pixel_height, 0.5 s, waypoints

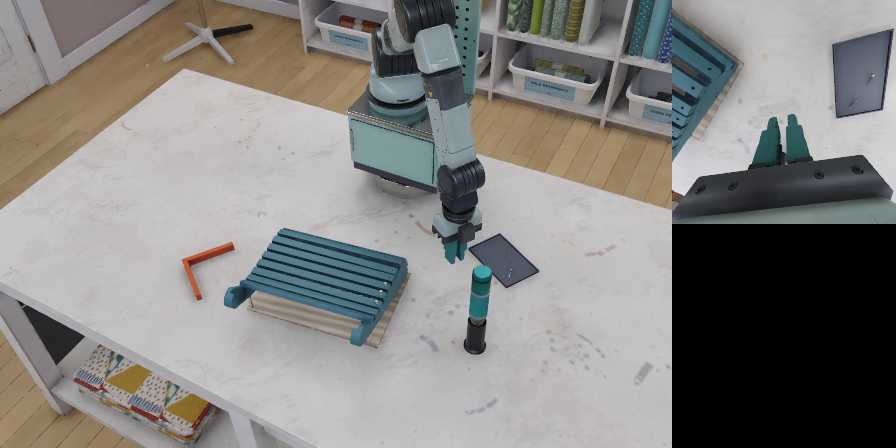R 178 1158 1084, -2 100 -1, 90 2 44, 13. Camera 1272, -5 69 72, 100 7 0

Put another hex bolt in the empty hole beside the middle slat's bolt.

R472251102501424499500
